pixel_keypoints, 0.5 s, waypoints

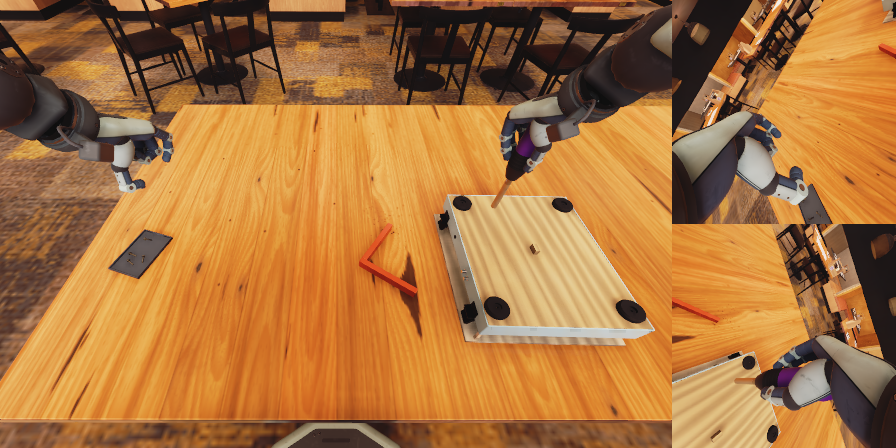R 284 -105 462, 17 65 74, -34 -67 66, 25, tips 13 16 105, 18 52 106, 3 54 106, -11 46 102. L -270 -74 445, 0 64 77, -26 74 -62, 31, tips 13 -9 91, 13 -70 92, 5 -36 62, -8 -34 55. Base. Head 0 50. Camera 556, 0 -64 -77

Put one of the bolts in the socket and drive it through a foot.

R708284499688406510674391489t501522495i499488496m501491497r500500500 L276310498310443495333408501t499500500i500500500m500500499r500500500 B500501500
